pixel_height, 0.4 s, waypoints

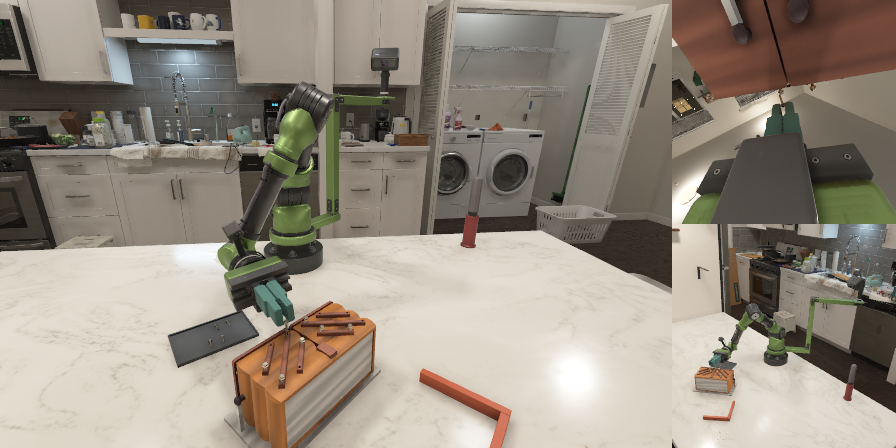R -75 267 392, 53 1 -85, 84 -10 53, 6. Camera 417, 0 33 94, 100 0 0

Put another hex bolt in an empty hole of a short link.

R269317146500500500494
